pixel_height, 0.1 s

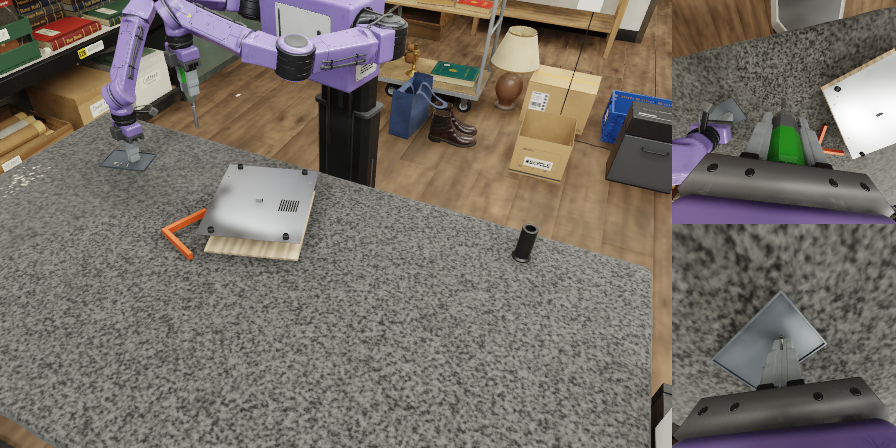R -620 895 1359, -3 100 -3, 75 0 -66, 2. L -395 644 1323, 2 100 1, 68 0 -73, 33. Base. Camera 919, 1 65 76, 100 -1 0

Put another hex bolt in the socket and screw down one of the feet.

R131145062501503495499 L189087276500500500490 B500500500
